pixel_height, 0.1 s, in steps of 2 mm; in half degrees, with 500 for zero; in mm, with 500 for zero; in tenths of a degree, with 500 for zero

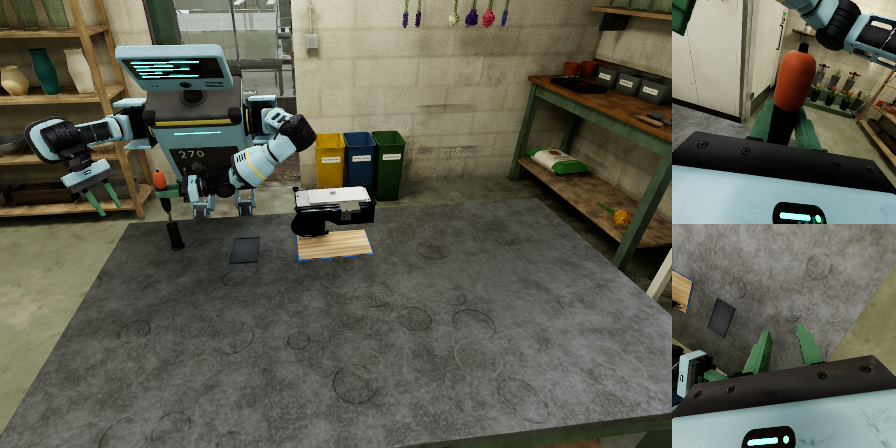R -625 543 934, 38 91 -15, -67 15 -73, 35. L -583 608 1146, -96 -1 -29, -29 0 96, 29. Base. Camera 1593, 0 54 84, 100 0 0

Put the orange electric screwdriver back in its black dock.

R109207525 L160197480500500500471 B500500500
